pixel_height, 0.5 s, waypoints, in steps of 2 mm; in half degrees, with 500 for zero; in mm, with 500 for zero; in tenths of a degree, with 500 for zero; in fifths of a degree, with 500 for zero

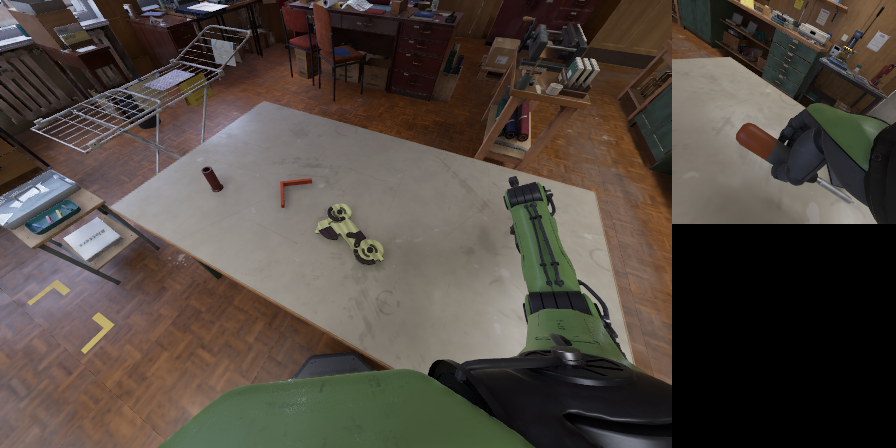R 588 589 394, 11 98 16, 97 -7 -24, 29, tips 15 24 124, 24 68 126, 6 68 125, -10 43 55. Base. Head -5 54. Camera 1434, 0 81 59, 100 0 0

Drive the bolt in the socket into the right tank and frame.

R534210447536490486485t503528490i498484495m499486495r500499501 B500500500 E498497
